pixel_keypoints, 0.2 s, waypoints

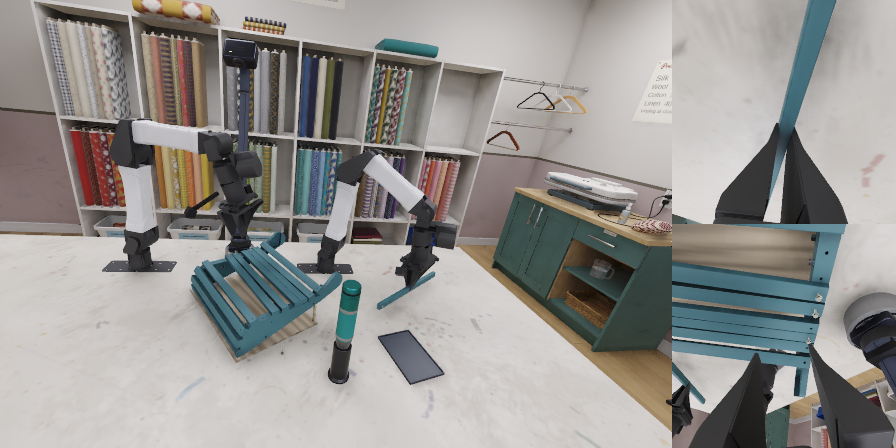R -286 26 871, 21 85 48, -81 -12 57, 44. L 232 197 956, 4 88 47, -68 -32 65, 10. Camera 556, 11 -92 -37

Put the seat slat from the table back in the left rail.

R385454497409513496397506502 L576532481572580476577584482
